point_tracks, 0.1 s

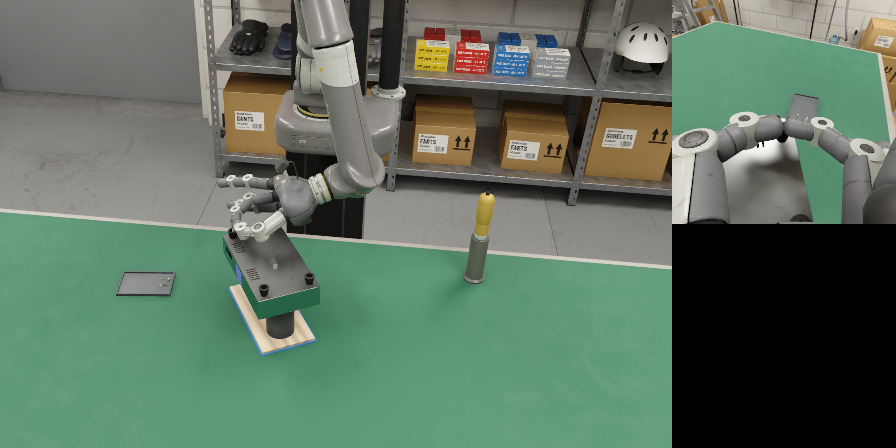R -208 0 1515, -93 38 -3, -25 -55 80, 0, tips 0 -13 158, 30 116 164, 0 10 160, -30 115 165. Base. Camera 1031, 3 -83 -56
0: (287.2, 200.9, 1.519)
1: (232.9, 225.8, 1.507)
2: (231.6, 220.4, 1.523)
3: (0.000, -0.013, 0.158)
4: (0.030, 0.116, 0.164)
5: (0.000, 0.010, 0.160)
6: (-0.030, 0.115, 0.165)
base: (0.000, 0.000, 0.000)

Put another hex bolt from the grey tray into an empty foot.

0: (287.1, 202.3, 1.521)
1: (233.0, 227.2, 1.509)
2: (231.6, 221.7, 1.525)
3: (0.000, -0.012, 0.157)
5: (0.000, 0.007, 0.159)
6: (-0.030, 0.119, 0.161)
